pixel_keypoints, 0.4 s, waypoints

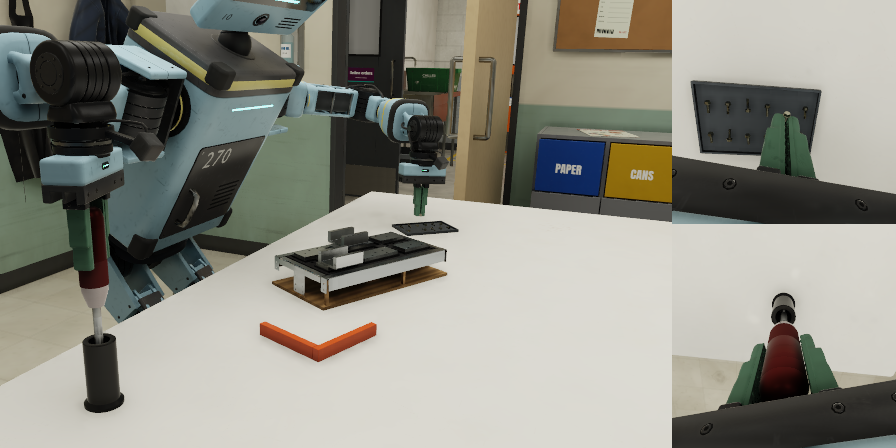R -288 36 731, -2 97 25, -5 25 -97, 34. L 214 -33 1588, -4 98 19, -98 0 -20, 2. Base. Camera 422, 2 -97 -25

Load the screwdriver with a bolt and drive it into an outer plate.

R273318512286466495280472539 L603389493595459481600460478 B500500500
